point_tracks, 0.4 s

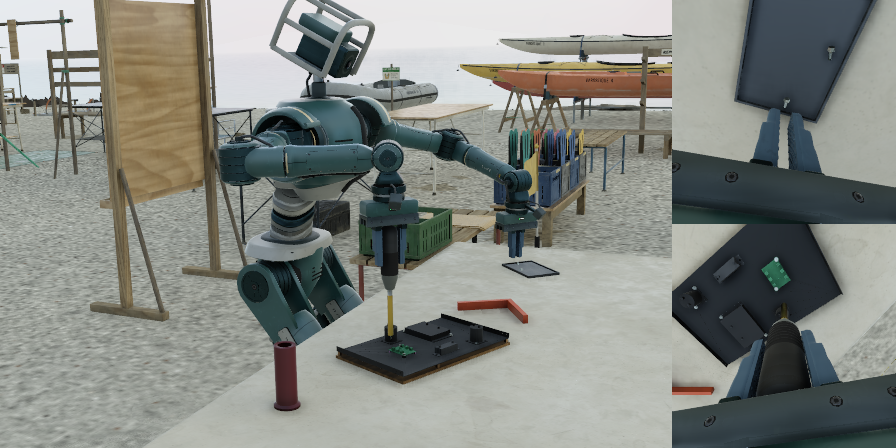R 109 70 1726, 3 98 20, -95 9 -31, 36. L 511 83 2421, 2 97 25, -93 11 -35, 10. Base. Camera 1379, -3 -98 -20
0: (387.8, 199.3, 1.702)
1: (401.5, 256.1, 1.734)
2: (375.7, 259.0, 1.717)
10: (515.8, 211.1, 2.391)
11: (509.8, 252.7, 2.415)
12: (519.0, 251.4, 2.426)
base: (0.000, 0.000, 0.000)

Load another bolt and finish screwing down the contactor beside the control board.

0: (387.5, 199.9, 1.703)
1: (393.2, 257.6, 1.730)
2: (383.8, 258.6, 1.724)
10: (515.8, 211.0, 2.391)
11: (509.8, 252.7, 2.415)
12: (518.9, 251.4, 2.426)
